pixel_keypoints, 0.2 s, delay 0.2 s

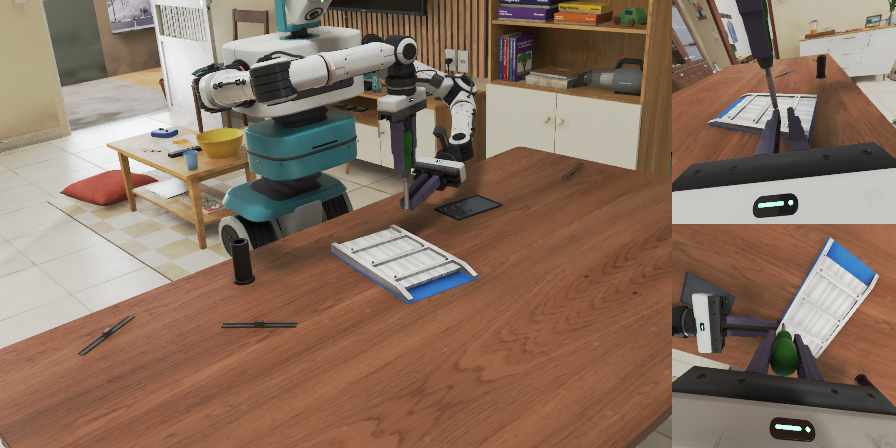R 157 -136 1668, 8 92 38, -61 35 -71, 35. L 173 -50 1741, -58 57 -58, -78 -19 59, 14. Base. Camera 722, -7 -92 -39

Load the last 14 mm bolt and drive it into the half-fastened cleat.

R559352501564426494559430509 L574426489546473491554476496 B500500500
